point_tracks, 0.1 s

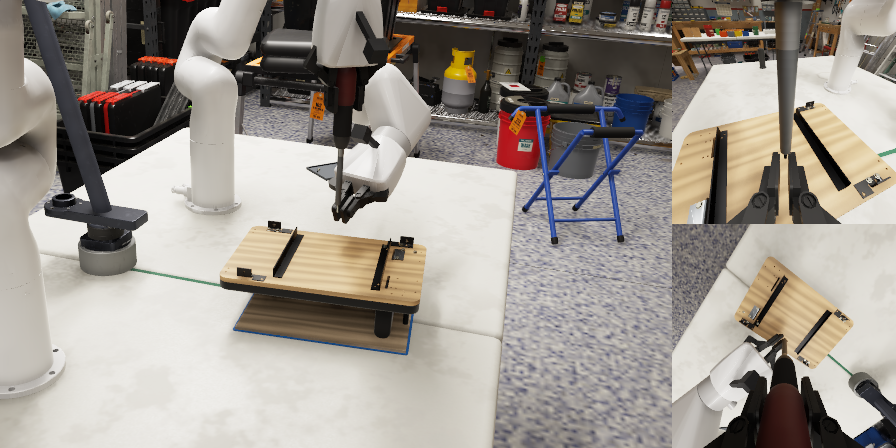R 13 -198 1073, -4 91 40, -90 14 -40, 34. L 16 -29 1172, -48 67 -57, -86 -25 44, 8. Camera 610, 5 -91 -40
0: (347.0, 12.4, 1.025)
1: (359.0, 92.4, 1.084)
2: (327.3, 94.7, 1.062)
10: (376.9, 161.3, 1.240)
11: (337.5, 203.7, 1.178)
12: (352.1, 207.7, 1.165)

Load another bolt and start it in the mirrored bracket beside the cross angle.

0: (347.2, 12.3, 1.024)
1: (349.2, 93.1, 1.077)
2: (337.5, 93.9, 1.069)
10: (378.5, 158.7, 1.243)
11: (339.1, 200.9, 1.181)
12: (354.1, 205.0, 1.169)
